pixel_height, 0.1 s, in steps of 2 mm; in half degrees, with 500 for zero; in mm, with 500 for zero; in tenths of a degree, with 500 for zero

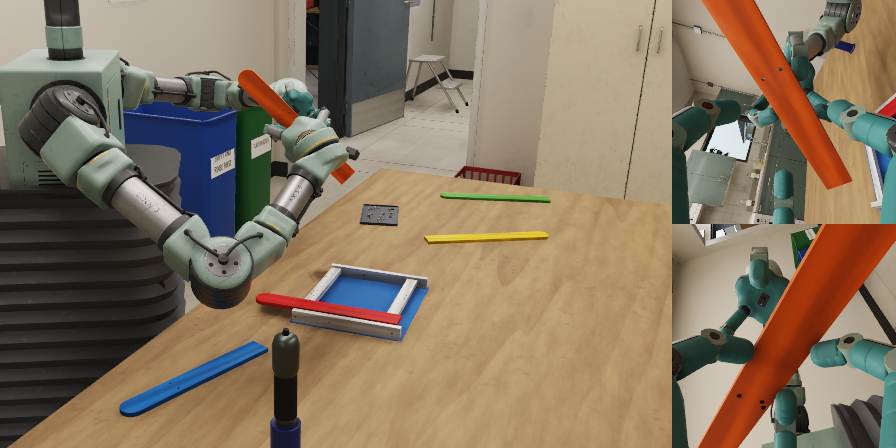R -70 353 1513, -22 8 97, -68 70 -21, 46, tips 0 -33 135, 26 16 134, -25 16 134. L -68 339 1577, 14 0 -99, -70 71 -10, 78, tips 0 47 146, 41 -23 147, -41 -24 147. Base. Camera 1421, 1 34 94, 100 -2 0

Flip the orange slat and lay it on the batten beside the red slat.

R296132534500500500485t500503498i500498499m501498500 L299120541500500500500t500500500i500500500m500500500 B500500500
